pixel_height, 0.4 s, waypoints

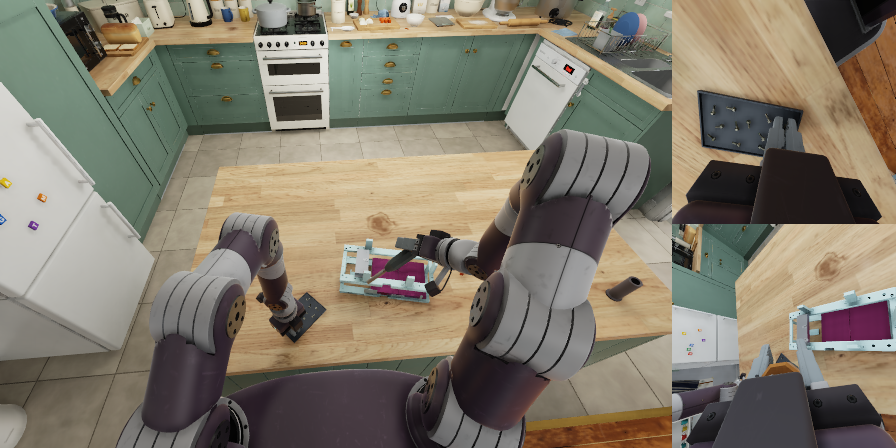R 184 609 441, -48 63 61, 83 56 6, 35. L -133 905 331, 7 100 -3, -66 2 -75, 6. Base. Camera 934, 0 76 65, 100 0 0

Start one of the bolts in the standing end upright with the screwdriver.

R406244326500500500490 L292329029498512503502 B500500500
